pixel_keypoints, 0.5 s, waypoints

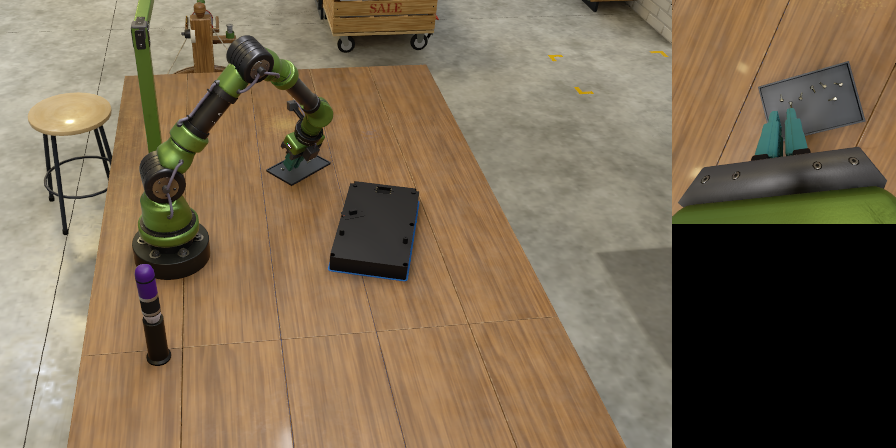R -114 -158 2002, -34 48 81, 74 -39 54, 11. Camera 1902, 3 -79 -61

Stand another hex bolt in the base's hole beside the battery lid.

R458368517440411515451403517
